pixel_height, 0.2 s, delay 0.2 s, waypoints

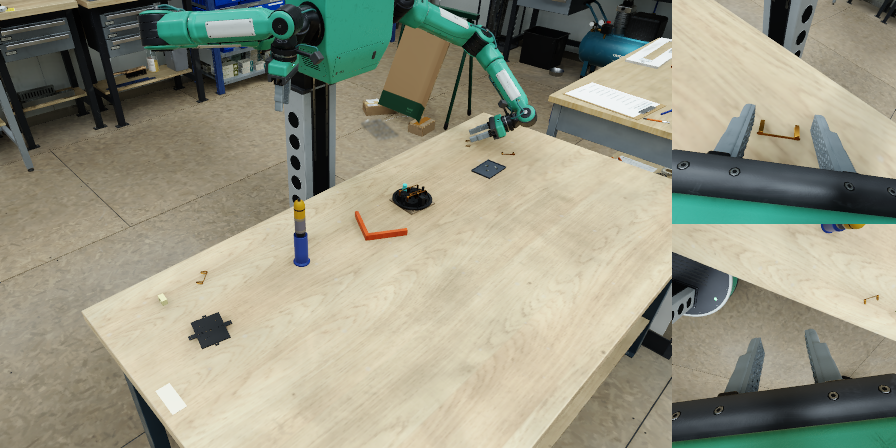R -140 552 1307, -10 99 2, -23 -1 -97, 42. L 543 919 1866, -88 46 15, 17 0 99, 57. Base. Camera 960, 0 59 81, 100 0 0

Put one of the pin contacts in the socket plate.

R281102408500501500500 L471136032501499500500 B500500500
